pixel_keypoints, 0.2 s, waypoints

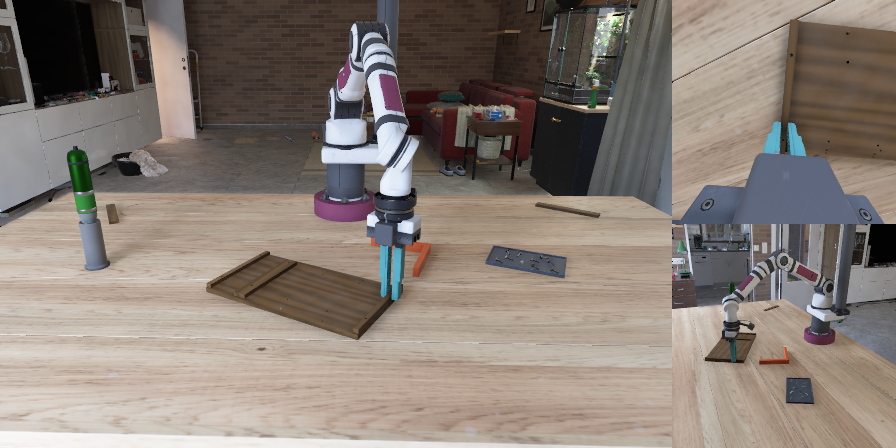R 95 116 824, 0 94 33, -86 -17 47, 9. Camera 410, 0 -94 -34

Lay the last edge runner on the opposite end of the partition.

R556501500564602497543594503
